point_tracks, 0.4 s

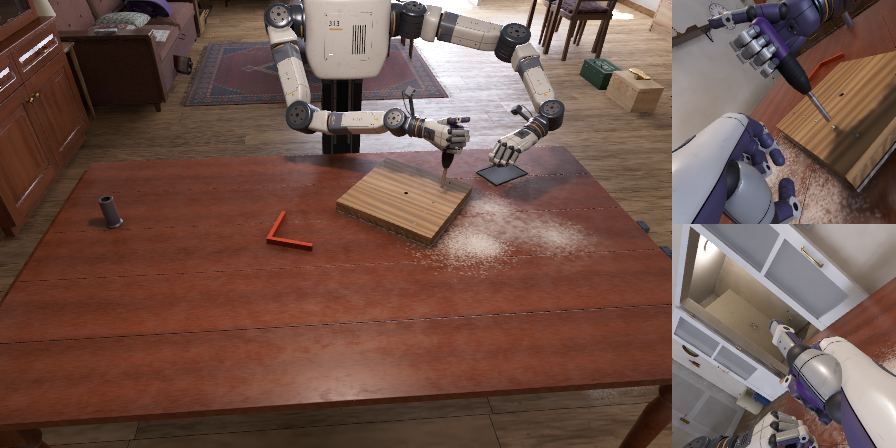R 385 -266 1315, 100 -7 5, 8 60 -80, 0, tips 67 95 79, 22 45 80, 5 42 79, -11 36 76, -29 48 79. L 479 -167 1408, -36 84 40, 76 2 65, 6, tips 17 -32 107, 18 -62 107, 7 -44 75, -10 -40 66, -21 -39 60. Base. Camera 856, 0 -78 -62
0: (430.1, 130.8, 1.309)
1: (471.2, 126.5, 1.323)
2: (473.4, 129.6, 1.307)
3: (0.067, 0.095, 0.079)
4: (0.022, 0.045, 0.080)
5: (0.005, 0.042, 0.079)
6: (-0.011, 0.036, 0.076)
7: (-0.029, 0.048, 0.079)
10: (514.9, 130.5, 1.360)
11: (496.7, 167.7, 1.417)
12: (492.1, 166.9, 1.400)
13: (0.017, -0.032, 0.107)
14: (0.018, -0.062, 0.107)
15: (0.007, -0.044, 0.075)
16: (-0.010, -0.040, 0.066)
17: (-0.021, -0.039, 0.060)
base: (0.000, 0.000, 0.000)

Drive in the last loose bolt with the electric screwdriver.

0: (431.4, 128.9, 1.312)
1: (472.3, 124.9, 1.326)
2: (474.5, 128.0, 1.310)
3: (0.064, 0.096, 0.079)
4: (0.022, 0.044, 0.075)
5: (0.006, 0.042, 0.074)
6: (-0.011, 0.038, 0.071)
7: (-0.029, 0.047, 0.077)
10: (514.8, 130.3, 1.360)
11: (496.7, 167.6, 1.417)
12: (492.0, 166.8, 1.400)
14: (0.018, -0.063, 0.108)
